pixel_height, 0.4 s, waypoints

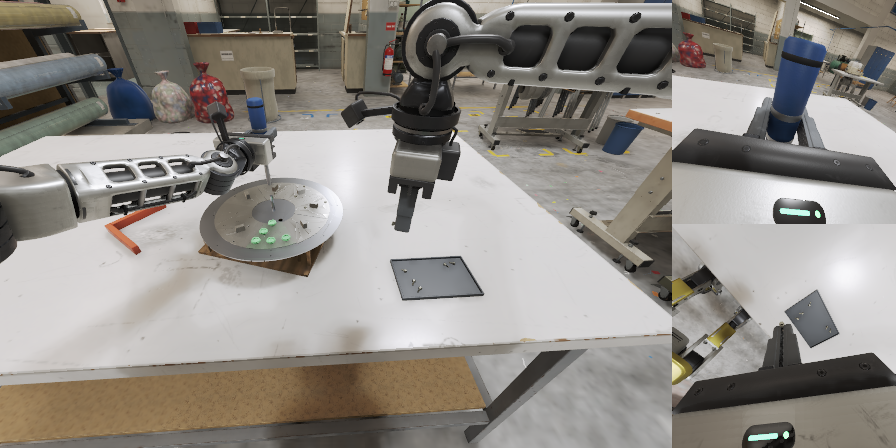R 95 227 297, 0 100 0, 30 0 95, 2. L -169 216 624, 19 0 98, 98 -1 -19, 34. Base. Head -4 38. Camera 395, 0 62 79, 100 0 0

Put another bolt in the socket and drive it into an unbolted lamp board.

R402220168500500500498 L259132177497500490466
